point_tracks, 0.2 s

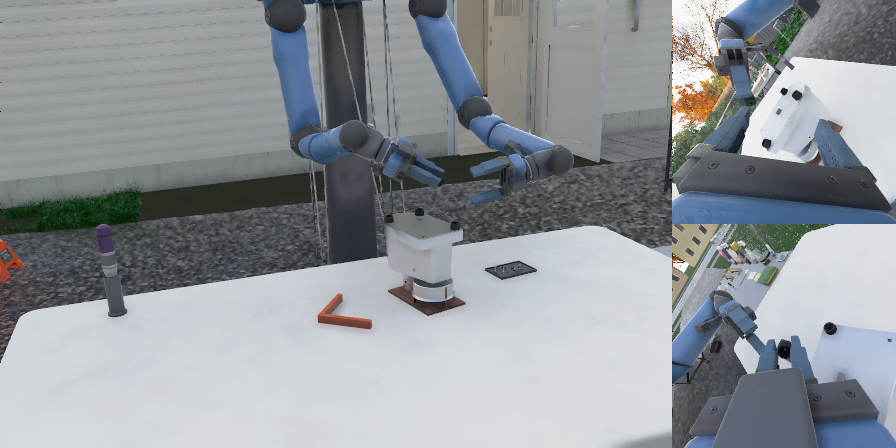R 243 -114 1667, 89 45 0, -35 71 -61, 21. L 355 -97 1740, -95 29 -6, 16 66 73, 91. Base. Camera 1480, -6 -95 -31
0: (390.8, 153.9, 1.667)
1: (437.2, 170.4, 1.680)
2: (432.8, 181.7, 1.655)
10: (519.6, 171.2, 1.747)
11: (475.4, 199.9, 1.780)
12: (475.1, 169.1, 1.699)
base: (0.000, 0.000, 0.000)

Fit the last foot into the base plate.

0: (394.4, 152.5, 1.636)
1: (434.1, 182.8, 1.646)
2: (430.3, 188.0, 1.634)
10: (523.3, 170.9, 1.748)
11: (487.5, 208.5, 1.794)
12: (476.7, 180.7, 1.714)
